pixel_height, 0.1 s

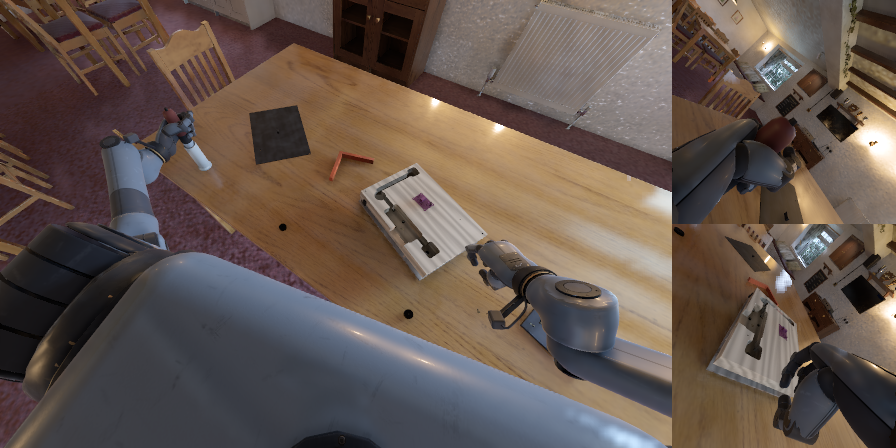R 336 523 159, 20 98 9, -18 -6 98, 1, tips 17 34 107, 25 59 109, 6 44 75, -13 40 67. L -429 478 615, 87 3 48, 48 1 -88, 0, tips 38 -58 106, 24 -38 74, 6 -38 74, -12 -33 70. Base. Head 21 62. Camera 649, 0 88 47, 100 0 0

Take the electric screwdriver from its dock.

R478267127500500500499t500500500i500499500m500500499r500501500 L196120172499500501500t499492494i501495487m500498488r499495486 B500500500
